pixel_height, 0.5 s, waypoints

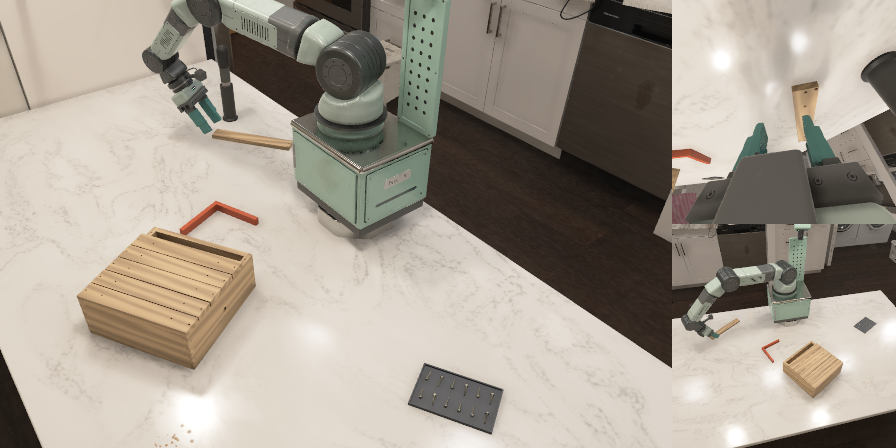R -357 848 1533, 52 85 -13, 29 -3 96, 51. Camera 913, 0 62 78, 100 0 0

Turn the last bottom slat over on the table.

R216123039496500498500
